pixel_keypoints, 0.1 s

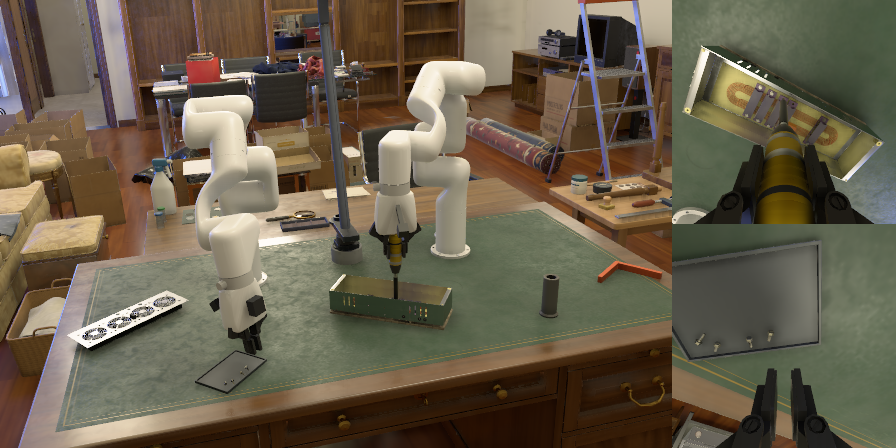R -193 271 1500, 17 93 31, 61 -35 71, 11. L 150 60 1654, 4 93 35, -99 8 -10, 32. Camera 856, -5 -93 -36

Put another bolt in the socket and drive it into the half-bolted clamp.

R402605501406681500416673497 L557466500554534501562532499
